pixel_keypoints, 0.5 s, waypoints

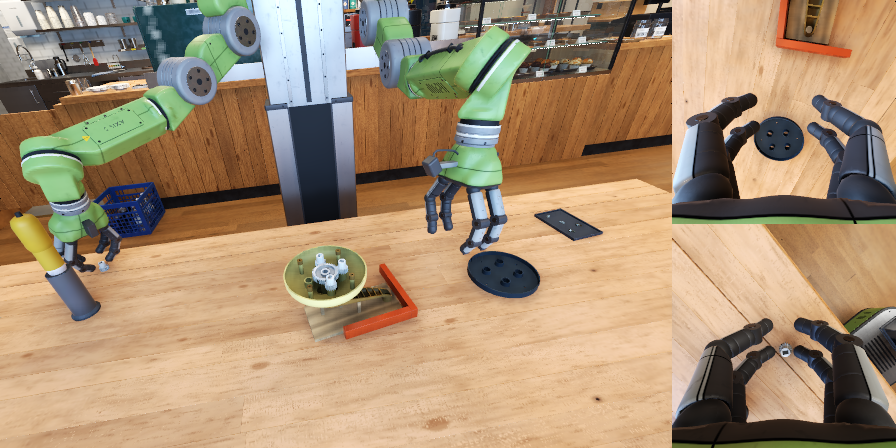R -549 76 717, -20 74 65, 52 -48 71, 23, tips 19 -19 147, 18 19 147, -18 19 146, -18 -19 147. L 203 16 530, -2 91 41, -42 -38 82, 60, tips 18 39 147, 18 -38 147, -18 -38 147, -18 38 147. Base. Camera 437, -7 -84 -53

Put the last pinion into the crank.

R243489501249557498271540504t500501500i500499500m500499500r500501500 L678444566641509600687559563t500518500i500480500m500480500r500520500 B500500500
